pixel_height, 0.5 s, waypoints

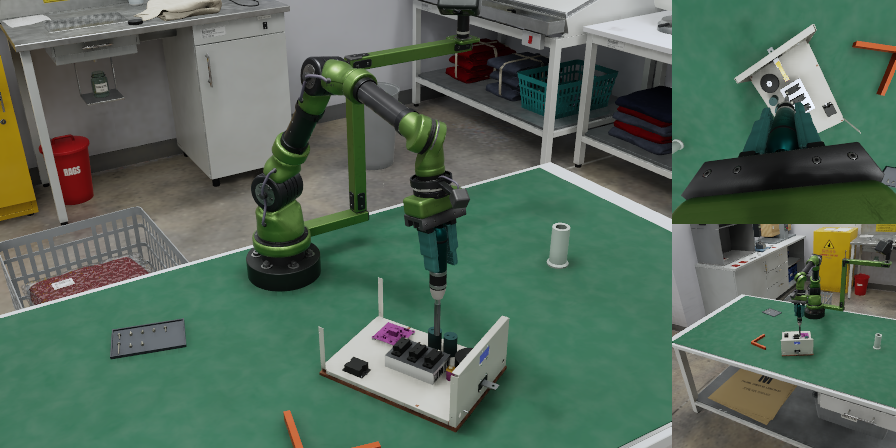R 152 662 1131, 11 98 -15, -83 1 -56, 31. Camera 905, -2 46 89, 100 4 0

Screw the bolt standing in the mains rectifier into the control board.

R440259243499500500469
